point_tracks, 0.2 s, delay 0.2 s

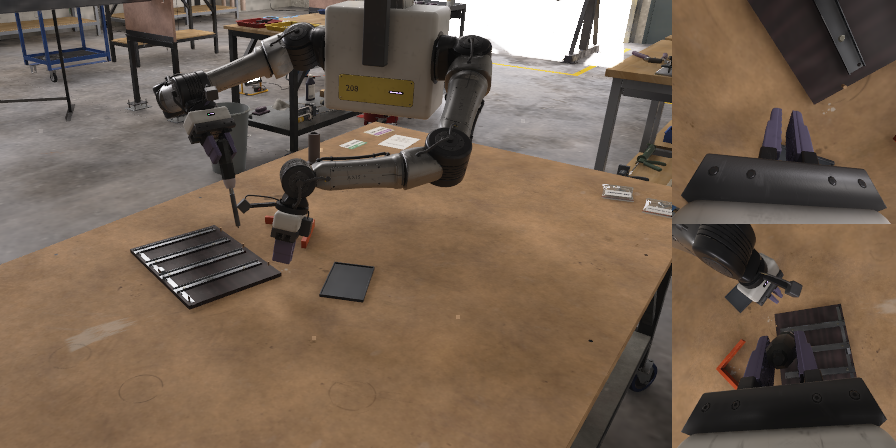R -248 -154 1353, 44 87 -21, -77 25 -58, 27. L -114 68 1325, -20 94 27, 13 -25 96, 10. Base. Camera 705, 2 -90 -43
0: (200.4, 107.5, 1.379)
1: (231.4, 150.9, 1.367)
2: (212.6, 154.8, 1.339)
10: (292.0, 201.6, 1.292)
11: (283.3, 252.5, 1.339)
12: (280.3, 256.7, 1.310)
base: (0.000, 0.000, 0.000)

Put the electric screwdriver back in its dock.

0: (242.1, 114.6, 1.401)
1: (266.9, 154.6, 1.360)
2: (258.8, 156.0, 1.350)
10: (306.1, 206.2, 1.268)
11: (296.7, 251.5, 1.337)
12: (301.9, 259.0, 1.314)
